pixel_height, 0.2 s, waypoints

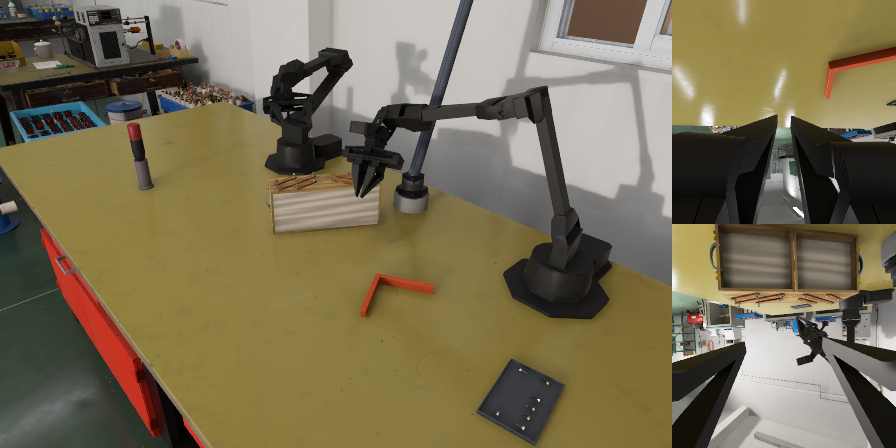R -108 442 1325, 32 32 -89, 94 2 35, 66. L 61 504 1018, -35 69 -64, 82 -10 -56, 11. Camera 664, 0 50 86, 100 -1 0

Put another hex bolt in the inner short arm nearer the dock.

L369201154507488493500
